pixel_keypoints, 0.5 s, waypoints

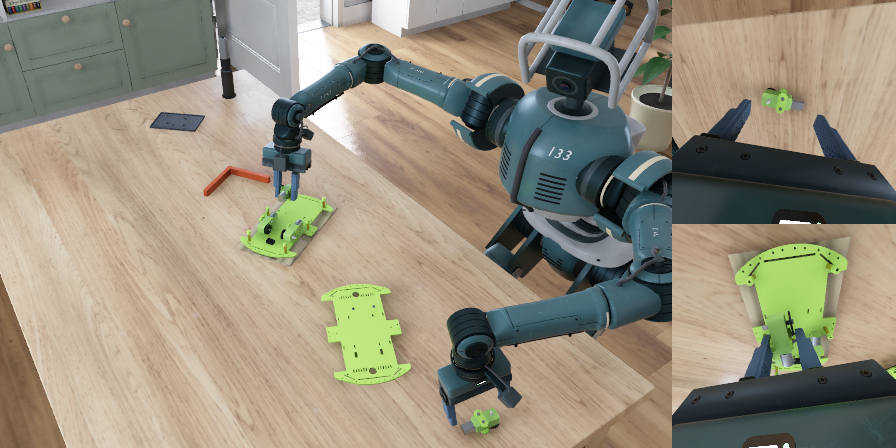R -124 -76 1628, -5 88 46, 94 20 -27, 32. L 246 316 1136, 20 72 66, -93 36 -12, 88. Base. Camera 1017, 0 -79 -61

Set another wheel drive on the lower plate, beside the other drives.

R449404518444467517450470521 L635713503611791502667755502 B500500500
